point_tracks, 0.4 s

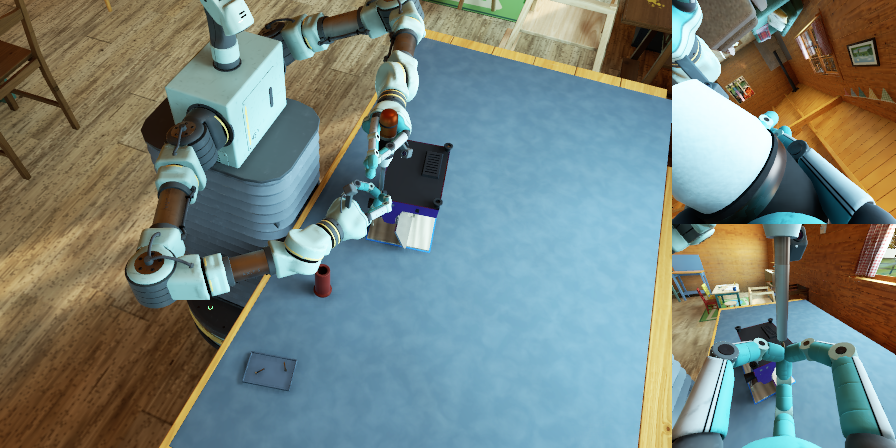R 98 -62 1223, 69 -49 54, 58 82 0, 0, tips 0 -8 133, 6 4 133, -7 4 132. L 78 -108 1043, -21 79 -58, 98 16 -13, 19, tips 0 -20 140, 11 -11 155, -15 -8 155. Base. Camera 2034, 1 -61 -79
0: (342.7, 221.4, 1.158)
1: (377.9, 190.6, 1.223)
2: (383.3, 198.1, 1.223)
3: (0.000, -0.008, 0.133)
4: (0.006, 0.004, 0.133)
5: (-0.007, 0.004, 0.132)
10: (387.0, 119.5, 1.112)
11: (387.5, 165.8, 1.041)
12: (366.8, 162.7, 1.045)
13: (0.000, -0.020, 0.140)
14: (0.011, -0.011, 0.155)
15: (-0.015, -0.008, 0.155)
base: (0.000, 0.000, 0.000)

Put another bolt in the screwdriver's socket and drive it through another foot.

0: (342.2, 221.2, 1.156)
1: (377.5, 190.3, 1.220)
2: (382.9, 197.9, 1.220)
3: (0.000, -0.004, 0.131)
4: (0.001, 0.000, 0.129)
5: (-0.002, 0.001, 0.129)
10: (389.2, 118.9, 1.113)
11: (389.4, 165.0, 1.040)
12: (364.6, 160.6, 1.047)
13: (0.004, -0.035, 0.128)
14: (0.013, -0.005, 0.155)
15: (-0.015, 0.000, 0.154)
